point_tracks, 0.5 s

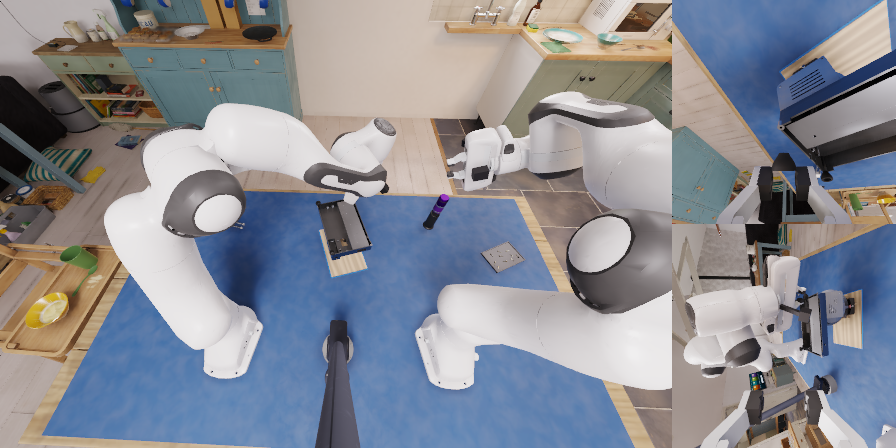R 338 -162 695, -94 17 31, 35 54 77, 34. L 64 -130 864, -23 44 87, -34 80 -50, 19. Camera 901, 0 -55 -83
0: (497.7, 157.3, 0.658)
1: (450.9, 160.7, 0.674)
2: (450.4, 174.1, 0.716)
10: (363.7, 165.8, 0.760)
11: (351.0, 191.2, 0.854)
12: (354.2, 183.5, 0.874)

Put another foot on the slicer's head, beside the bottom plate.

0: (497.8, 157.4, 0.658)
1: (451.0, 160.8, 0.674)
2: (450.4, 174.1, 0.716)
10: (374.5, 175.1, 0.787)
11: (351.4, 193.0, 0.873)
12: (354.2, 186.5, 0.891)
